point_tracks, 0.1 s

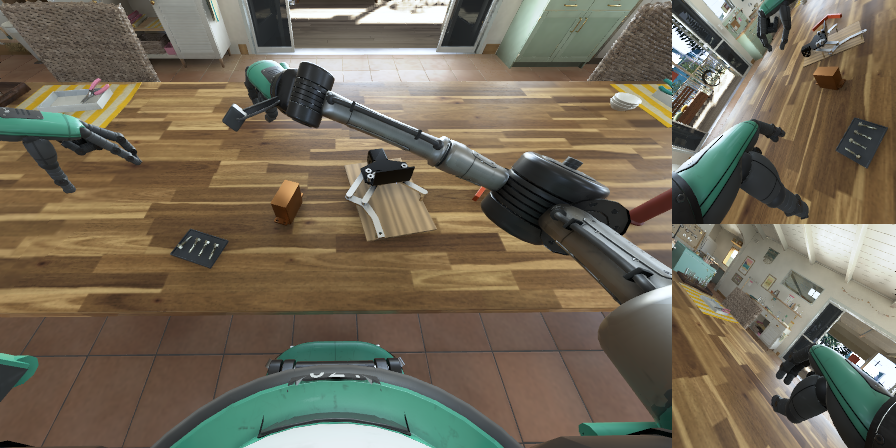R -155 -248 480, -30 6 95, -46 -88 -9, 23, tips 14 28 124, 23 66 125, 6 66 125, -10 40 66, -22 39 59. L -458 -103 439, -1 55 84, -70 60 -40, 96, tips 15 11 123, 24 -105 125, 7 -104 126, -10 -41 66, -21 -39 59. Base. Head -1 49. Camera 506, 0 -54 -84
0: (262.3, 66.6, 0.366)
1: (267.7, 116.6, 0.482)
2: (258.0, 97.9, 0.478)
3: (0.014, 0.028, 0.124)
4: (0.023, 0.066, 0.125)
5: (0.006, 0.066, 0.125)
6: (-0.010, 0.040, 0.066)
7: (-0.022, 0.039, 0.059)
10: (32.3, 111.4, 0.338)
11: (66.4, 186.2, 0.416)
12: (132.4, 156.3, 0.462)
13: (0.015, 0.011, 0.123)
14: (0.024, -0.105, 0.125)
15: (0.007, -0.104, 0.126)
16: (-0.010, -0.041, 0.066)
17: (-0.021, -0.039, 0.059)
base: (0.000, 0.000, 0.000)
head: (-0.013, 0.854)

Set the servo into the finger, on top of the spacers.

0: (252.3, 79.4, 0.376)
1: (260.1, 137.0, 0.482)
2: (255.8, 120.5, 0.491)
3: (0.015, 0.028, 0.124)
4: (0.023, 0.065, 0.125)
6: (-0.010, 0.040, 0.065)
7: (-0.022, 0.039, 0.060)
10: (32.0, 111.2, 0.338)
11: (66.3, 186.1, 0.415)
12: (132.3, 156.1, 0.461)
14: (0.024, -0.105, 0.124)
